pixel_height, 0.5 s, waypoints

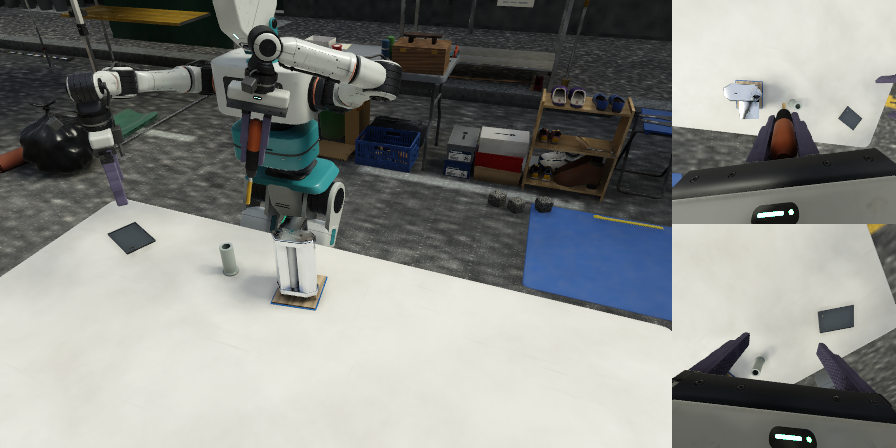R -563 587 1006, 0 100 0, -43 0 90, 126. L -206 489 969, -21 98 -4, -98 -21 2, 29. Base. Camera 887, -1 58 82, 100 2 0

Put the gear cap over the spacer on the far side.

L277173369504499477490 B500500500
